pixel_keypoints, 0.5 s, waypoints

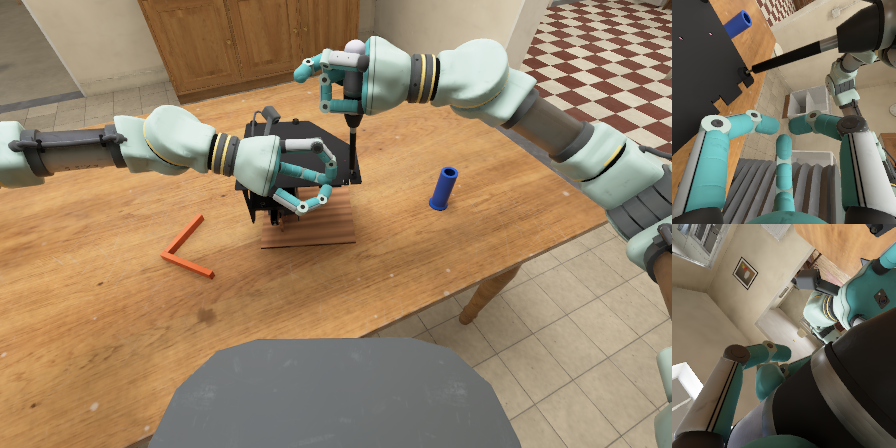R -53 -201 428, -100 -5 6, -7 86 -50, 2, tips 0 0 136, -4 -3 82, 14 -16 79. L -6 -66 504, 94 21 27, 33 -71 -63, 13, tips 0 14 133, 13 -8 133, -13 -7 132. Base. Camera 594, 0 -63 -77

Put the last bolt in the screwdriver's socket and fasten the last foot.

R549285503462274507459292502t500500500i513521441m466518441 L420408500498426503492447497t500499500i499500500m501500500 B500500500
